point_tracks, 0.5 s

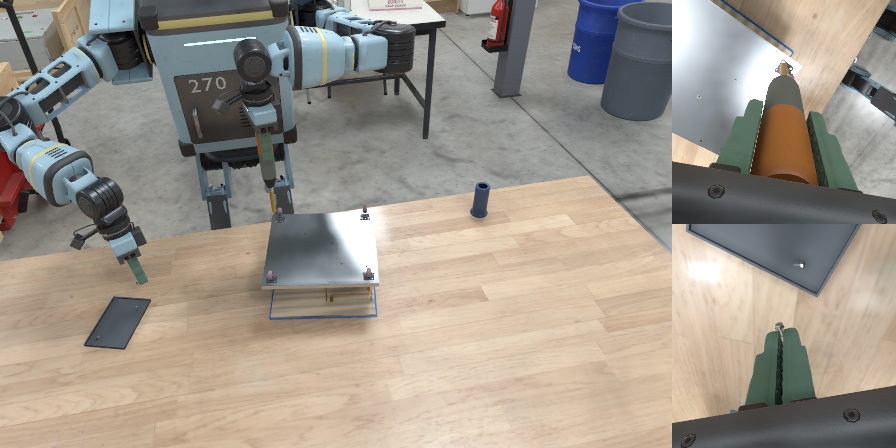R -444 122 1216, 25 85 47, -46 -32 83, 2. L -160 -165 1194, 4 78 63, -37 -57 73, 34. Base. Camera 927, -4 -78 -62
0: (117.4, 232.4, 1.160)
1: (141.2, 278.5, 1.207)
2: (139.7, 274.6, 1.225)
10: (256.8, 100.2, 1.119)
11: (260.6, 144.1, 1.214)
12: (267.1, 155.4, 1.174)
base: (0.000, 0.000, 0.000)

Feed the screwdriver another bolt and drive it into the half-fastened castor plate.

0: (141.6, 206.7, 1.185)
1: (173.9, 249.9, 1.219)
2: (167.1, 252.7, 1.225)
10: (252.7, 96.7, 1.055)
11: (251.8, 143.3, 1.144)
12: (254.4, 149.0, 1.131)
